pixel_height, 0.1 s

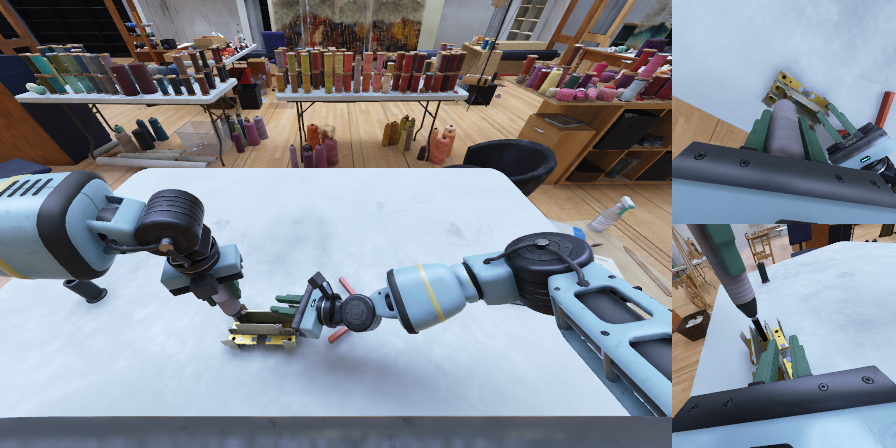R -137 514 241, -91 34 24, 26 0 97, 16. L -225 423 217, -1 100 0, 95 1 32, 36. Base. Head 0 45. Camera 605, 0 71 71, 100 0 0

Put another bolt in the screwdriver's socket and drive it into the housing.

R278304089500500499501 L224296178500500499464 B500500500 E500500
